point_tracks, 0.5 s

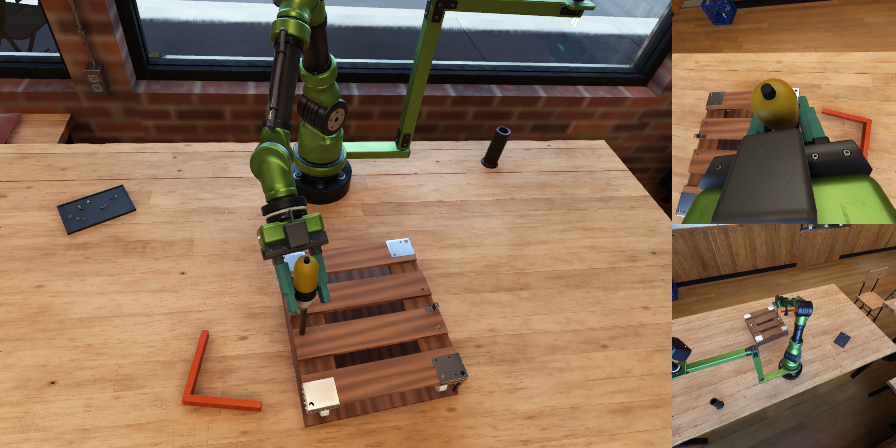R -42 113 660, 25 97 -6, -93 22 -31, 40. Camera 778, 8 -67 -74
0: (287.2, 221.2, 0.667)
1: (325.6, 292.7, 0.669)
2: (287.8, 303.8, 0.650)

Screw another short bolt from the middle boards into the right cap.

0: (287.2, 224.6, 0.672)
1: (320.4, 297.0, 0.672)
2: (292.9, 305.1, 0.658)
